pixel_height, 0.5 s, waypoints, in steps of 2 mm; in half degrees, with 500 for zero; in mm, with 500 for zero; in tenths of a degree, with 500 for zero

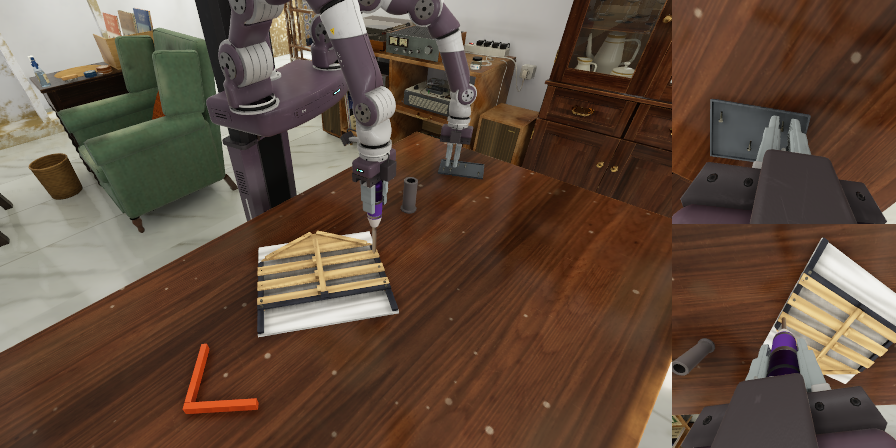R 63 481 668, 2 100 -1, -66 1 -75, 35. L 362 622 1078, -6 98 -17, -93 1 36, 14. Base. Camera 1423, -3 63 78, 100 5 0

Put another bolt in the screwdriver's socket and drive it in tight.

R374202470500500500465 L451161401
